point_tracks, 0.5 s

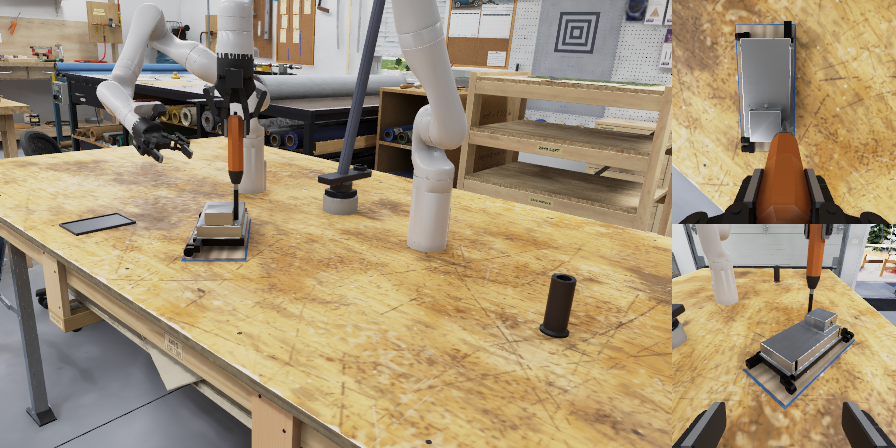R -427 -180 1443, 69 59 -42, -63 21 -75, 85. L -214 -209 1163, -5 95 31, 99 2 12, 32. Camera 1203, 5 -95 -31
0: (148.5, 131.4, 1.494)
1: (190.0, 152.6, 1.483)
2: (156.0, 157.2, 1.404)
10: (234.4, 66.2, 1.126)
11: (247.0, 125.3, 1.166)
12: (222.1, 124.3, 1.160)

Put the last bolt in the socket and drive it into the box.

0: (148.5, 131.4, 1.494)
1: (190.0, 152.5, 1.483)
2: (156.0, 157.2, 1.404)
10: (235.0, 66.2, 1.127)
11: (240.2, 124.9, 1.165)
12: (230.5, 124.6, 1.163)
